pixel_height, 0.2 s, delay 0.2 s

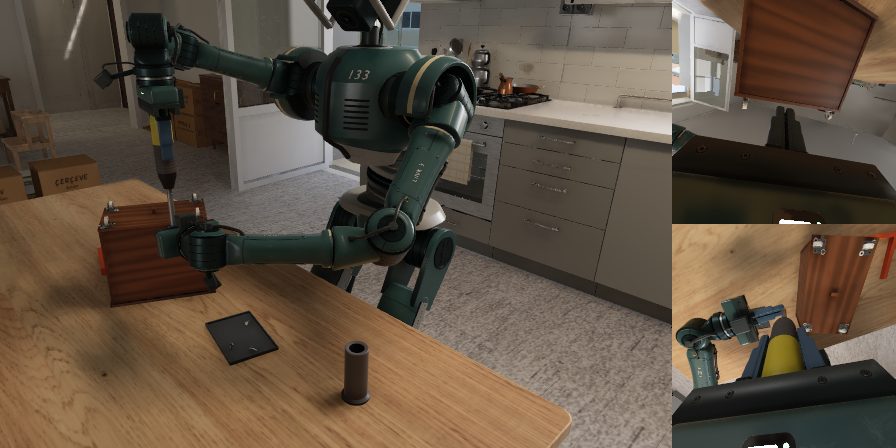R -323 229 924, 0 100 0, -54 -1 84, 37. L -316 389 916, -52 19 83, -84 1 -53, 2. Base. Camera 577, 0 38 93, 100 -1 0

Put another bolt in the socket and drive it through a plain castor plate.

R163149349500500500464 L175229189500500500498 B500500500
